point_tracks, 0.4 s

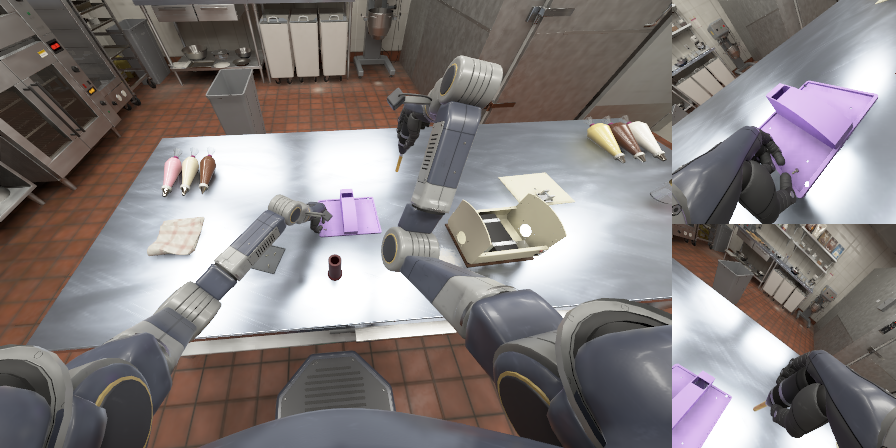R 183 -221 588, -1 47 88, -7 -88 47, 27, tips 15 28 123, 24 69 125, 6 71 125, -10 43 56, -21 42 51. L -50 9 804, 17 63 76, -29 77 -57, 3, tips 18 -34 107, 18 -61 108, 7 -44 75, -10 -40 66, -22 -39 59. Base. Camera 672, 0 -59 -80
0: (420.4, 94.2, 0.482)
1: (406.5, 145.4, 0.577)
2: (402.6, 132.8, 0.599)
3: (0.015, 0.028, 0.123)
4: (0.024, 0.069, 0.125)
5: (0.006, 0.071, 0.125)
6: (-0.010, 0.043, 0.056)
7: (-0.021, 0.042, 0.051)
10: (312.7, 202.0, 0.713)
11: (320.0, 228.0, 0.797)
12: (322.1, 223.0, 0.811)
13: (0.018, -0.034, 0.107)
14: (0.018, -0.061, 0.108)
15: (0.007, -0.044, 0.075)
16: (-0.010, -0.040, 0.066)
17: (-0.022, -0.039, 0.059)
base: (0.000, 0.000, 0.000)

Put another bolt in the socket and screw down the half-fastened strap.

0: (420.6, 93.8, 0.481)
1: (406.0, 143.0, 0.580)
2: (403.3, 134.4, 0.595)
3: (0.017, 0.058, 0.111)
4: (0.021, 0.055, 0.121)
5: (0.006, 0.054, 0.118)
6: (-0.011, 0.043, 0.056)
7: (-0.021, 0.041, 0.051)
10: (315.1, 206.8, 0.732)
11: (321.8, 231.9, 0.815)
12: (323.8, 227.1, 0.829)
14: (0.018, -0.060, 0.108)
15: (0.006, -0.043, 0.074)
16: (-0.010, -0.041, 0.066)
17: (-0.021, -0.039, 0.060)
